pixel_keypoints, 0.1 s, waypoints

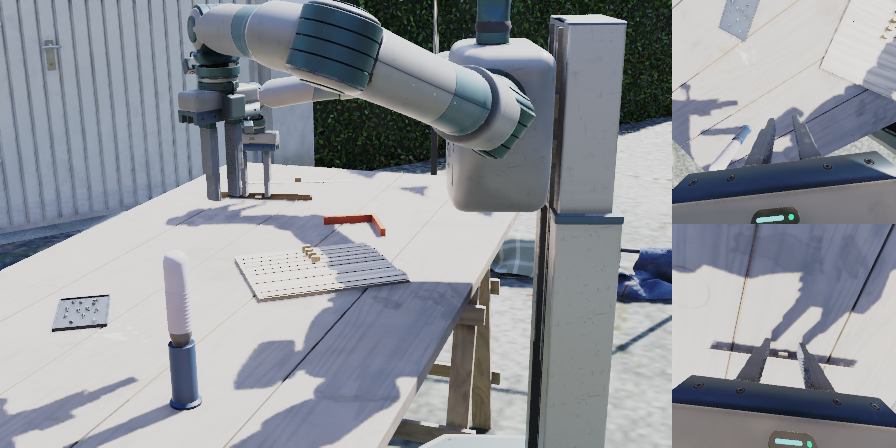R -216 -88 2323, 2 96 29, -98 -4 19, 50. L -181 -54 1386, 1 96 30, 68 -23 70, 32. Base. Camera 618, -2 -96 -29

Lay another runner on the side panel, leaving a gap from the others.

R420388511434452511410451511 L384340500400444500376453500 B500500500
